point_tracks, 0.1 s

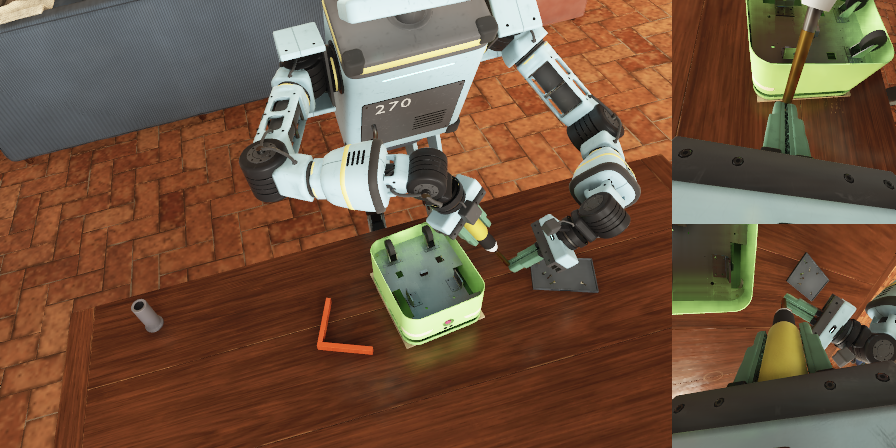R 284 14 1004, 60 48 64, 57 -82 7, 36. L 395 90 1107, -64 52 56, -6 -77 64, 2. Base. Camera 1862, -13 -63 -77
0: (449.3, 199.2, 0.928)
1: (469.1, 241.2, 1.002)
2: (484.4, 218.5, 1.007)
10: (562.9, 236.5, 1.039)
11: (512.5, 259.7, 1.113)
12: (515.3, 267.8, 1.100)
base: (0.000, 0.000, 0.000)

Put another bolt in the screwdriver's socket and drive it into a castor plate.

0: (449.3, 199.2, 0.928)
1: (470.8, 239.0, 1.003)
2: (483.3, 220.3, 1.006)
10: (562.7, 236.4, 1.039)
11: (512.4, 259.9, 1.113)
12: (514.9, 267.4, 1.100)
